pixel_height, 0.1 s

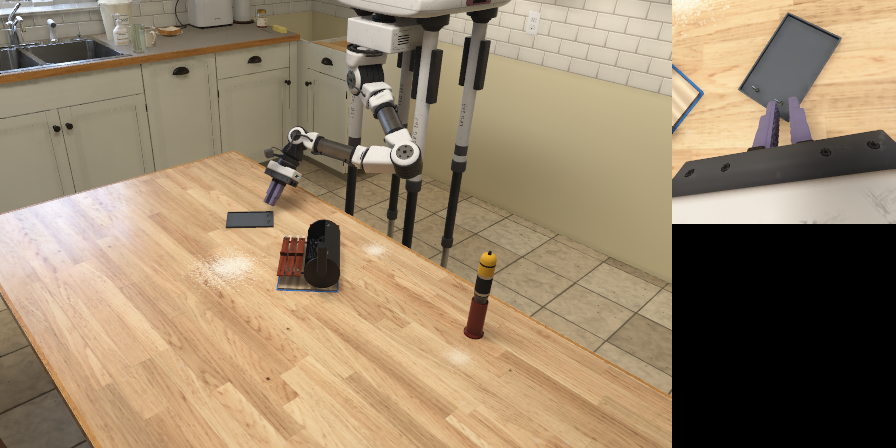R -182 843 1605, -40 79 -46, -76 0 65, 14. Base. Camera 891, 2 50 87, 100 -4 0

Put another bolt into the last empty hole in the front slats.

R269200047495482502497
